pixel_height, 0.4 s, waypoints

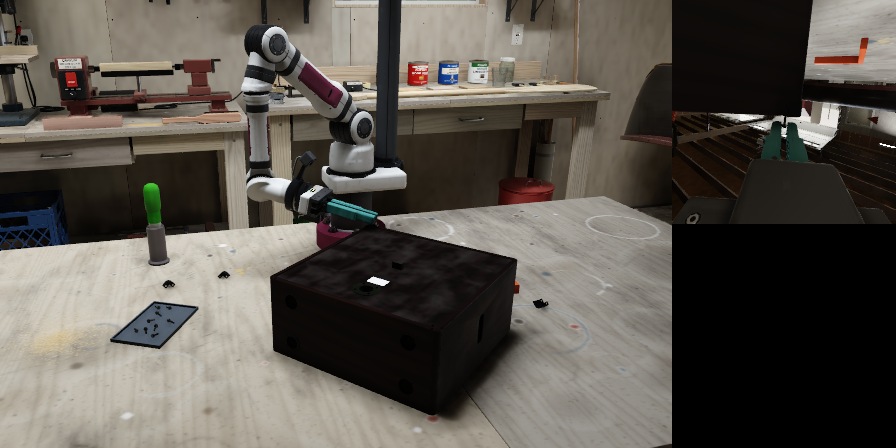R 67 395 1124, 92 18 -35, 35 0 94, 6. Camera 553, 0 34 94, 100 0 0

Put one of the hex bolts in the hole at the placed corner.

R369218156498500501494
